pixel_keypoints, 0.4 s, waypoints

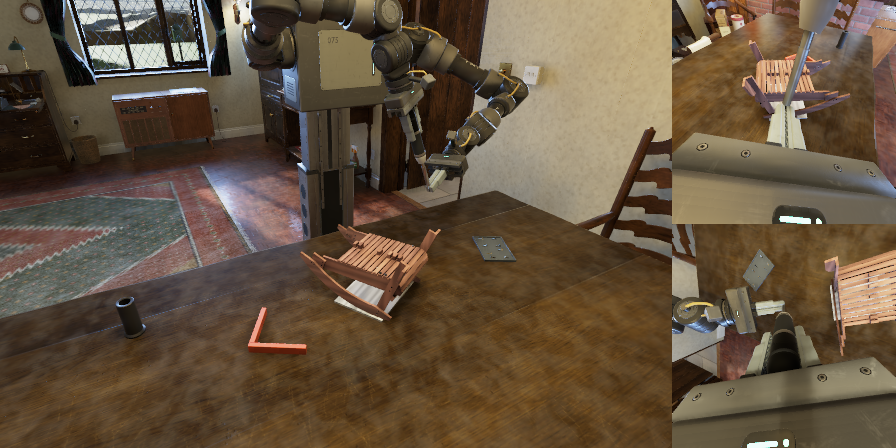R 204 -238 985, 36 77 52, -54 63 -56, 31. L 274 -107 1085, -58 71 -39, -69 -19 69, 1. Base. Camera 657, -2 -88 -47

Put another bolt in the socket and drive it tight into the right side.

R563296500578359492574365509 L608403511591444497596443503 B500500501
